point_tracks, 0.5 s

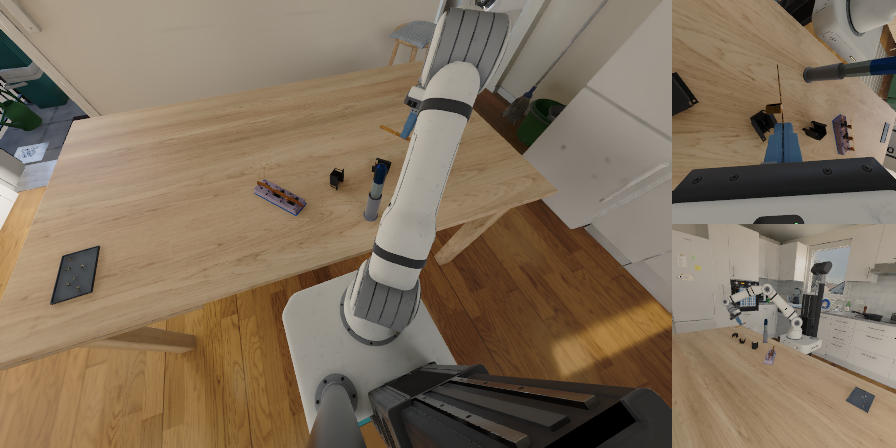R 217 -281 723, -35 82 46, -59 19 -78, 1. Base. Camera 1397, 0 -51 -86
0: (424.5, 92.1, 0.668)
1: (405.4, 133.7, 0.731)
2: (403.1, 133.0, 0.715)
base: (0.000, 0.000, 0.000)

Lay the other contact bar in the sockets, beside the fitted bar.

0: (390.1, 100.5, 0.666)
1: (371.7, 141.3, 0.708)
2: (369.1, 139.1, 0.687)
